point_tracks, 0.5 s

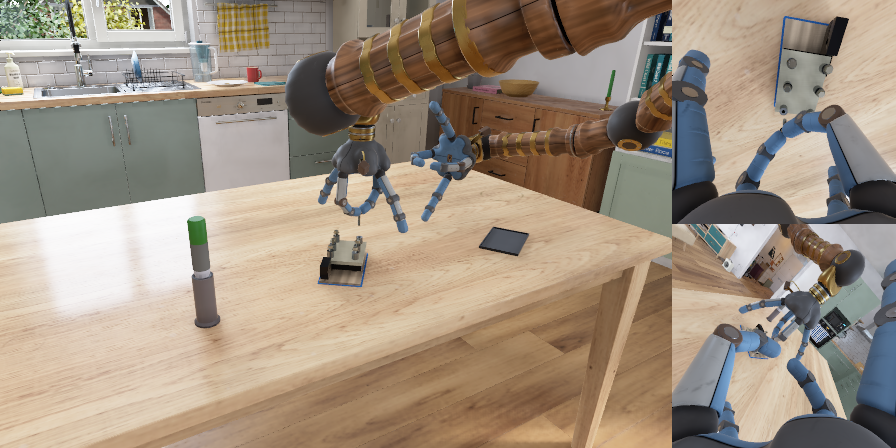R 227 -149 1239, -71 27 -65, -71 -27 65, 19, tips 0 -19 162, 146 0 157, 0 20 163, -146 0 158. L 56 -23 1154, -1 93 38, -71 26 -66, 0, tips 0 10 162, 127 0 171, 0 -10 162, -127 0 171. Base. Camera 524, 0 -93 -38
0: (450.9, 155.8, 1.317)
1: (431.1, 165.8, 1.226)
2: (418.2, 162.8, 1.252)
3: (0.000, -0.019, 0.162)
4: (0.146, 0.000, 0.157)
5: (0.000, 0.020, 0.163)
6: (-0.146, 0.000, 0.158)
10: (359.9, 163.7, 1.108)
11: (355.7, 214.3, 1.147)
12: (361.6, 212.1, 1.160)
13: (0.000, 0.010, 0.162)
14: (0.127, 0.000, 0.171)
15: (0.000, -0.010, 0.162)
16: (-0.127, 0.000, 0.171)
base: (0.000, 0.000, 0.000)

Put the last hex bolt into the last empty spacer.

0: (450.8, 155.9, 1.317)
1: (431.1, 165.8, 1.226)
2: (418.1, 162.8, 1.252)
5: (0.000, 0.020, 0.162)
6: (-0.145, 0.000, 0.158)
10: (358.8, 174.2, 1.115)
11: (356.3, 223.9, 1.156)
12: (362.0, 221.4, 1.169)
13: (0.000, 0.007, 0.160)
15: (0.000, -0.006, 0.160)
